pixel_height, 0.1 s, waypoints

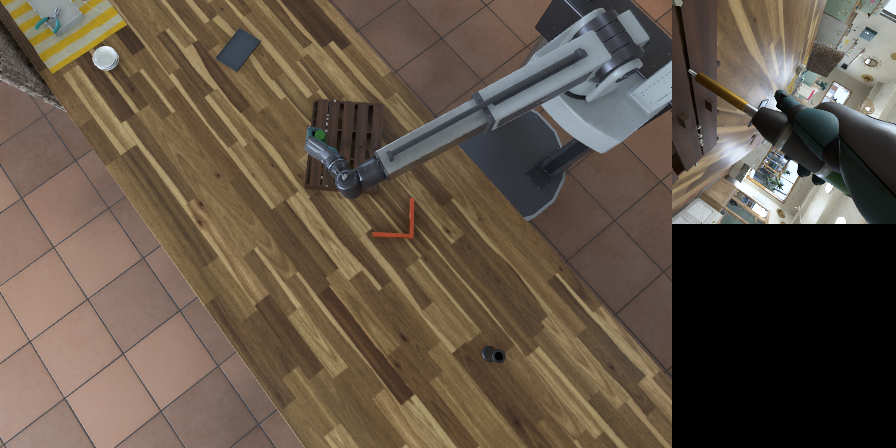R -62 1257 560, 14 26 95, -99 12 12, 0, tips 64 97 78, 21 44 87, 5 34 82, -11 34 77, -28 41 74. Base. Camera 1434, -2 98 21, 100 2 0

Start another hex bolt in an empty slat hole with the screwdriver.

R321128176500501500500t500499501i500498494m500499492r500500495l500499498 B500500500
